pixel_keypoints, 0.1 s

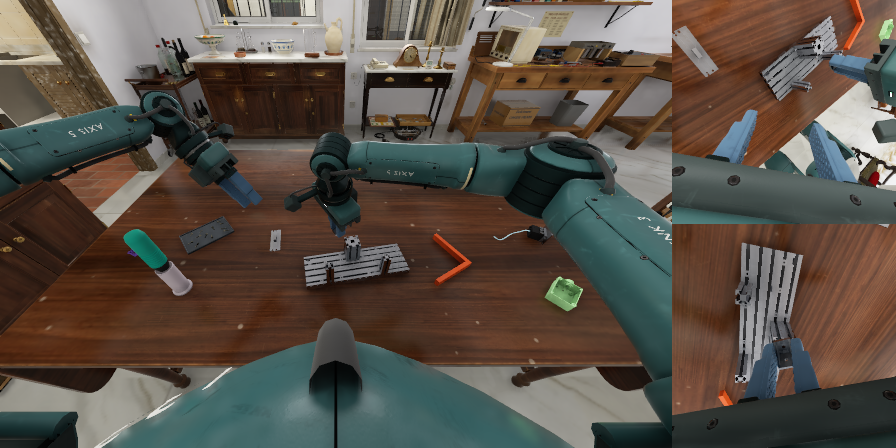R 4 10 536, 5 56 82, -55 -67 50, 17. L -193 -54 498, 57 68 46, 65 -3 -76, 59. Base. Head 0 45. Camera 555, 0 -71 -71

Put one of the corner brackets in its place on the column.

R492463563503518546500509535 L339397427396467484383460476
